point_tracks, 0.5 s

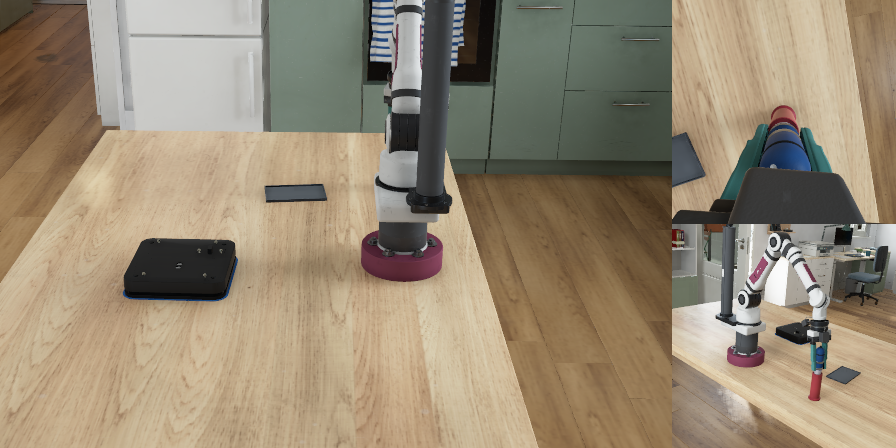R 161 -211 2340, 3 83 55, 95 15 -27, 34. Camera 893, 1 -91 -41
0: (401.1, 92.5, 2.274)
1: (390.1, 135.6, 2.347)
2: (411.4, 138.3, 2.333)

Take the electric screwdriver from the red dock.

0: (401.2, 92.4, 2.274)
1: (397.2, 136.4, 2.343)
2: (405.1, 137.4, 2.337)
